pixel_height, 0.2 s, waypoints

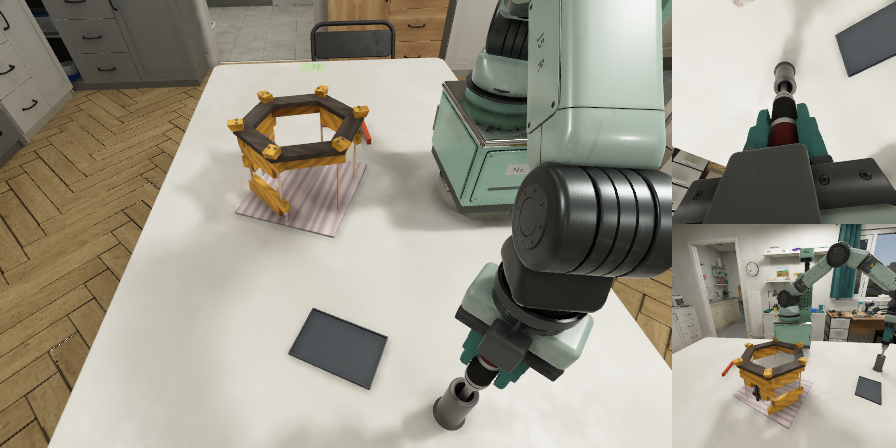R 167 387 161, 1 100 0, -75 1 66, 29. Camera 584, -1 72 70, 100 1 0

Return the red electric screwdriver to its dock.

R480369171500500500471
